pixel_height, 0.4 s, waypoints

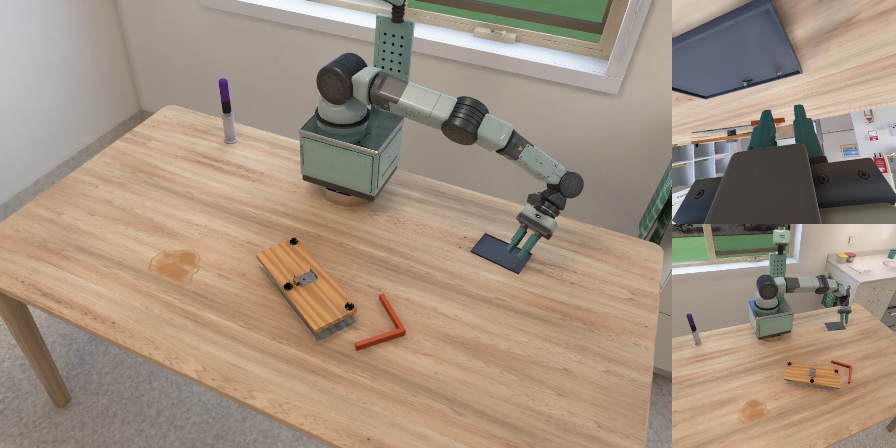R 503 1096 1141, -56 66 -50, 67 1 -74, 24. Camera 1160, 1 66 75, 100 -1 0

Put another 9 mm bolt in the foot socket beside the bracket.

R515256037499499500500
